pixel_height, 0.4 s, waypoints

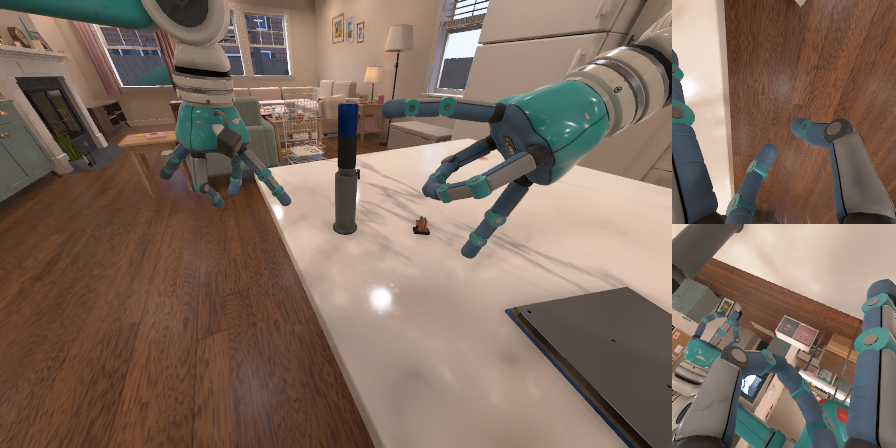R 97 101 208, -80 60 5, -14 -11 -98, 0, tips 0 -6 117, 86 0 117, 0 1 114, -89 0 114. L -169 154 310, -13 99 5, -19 2 -98, 22, tips 0 18 124, 96 0 108, 0 -18 123, -96 0 109. Base. Camera 254, 0 56 83, 100 0 0

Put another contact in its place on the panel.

R454200133451539467521t500488506i510500492m500516509r493500494 L225193100500501500501t500500500i500500500m500500500r500500500 B499500500
